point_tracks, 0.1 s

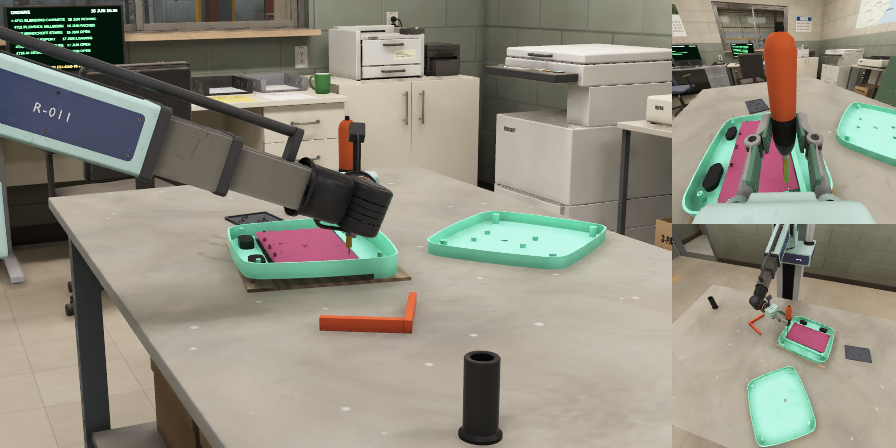R 20 -76 1603, -8 -22 97, 100 -3 7, 30. Base. Camera 473, -1 -97 -23
0: (354.4, 191.0, 1.486)
1: (332.2, 177.4, 1.601)
2: (362.4, 176.5, 1.604)
base: (0.000, 0.000, 0.000)

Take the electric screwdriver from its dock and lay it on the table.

0: (366.7, 191.6, 1.490)
1: (342.6, 178.0, 1.602)
2: (354.5, 177.4, 1.606)
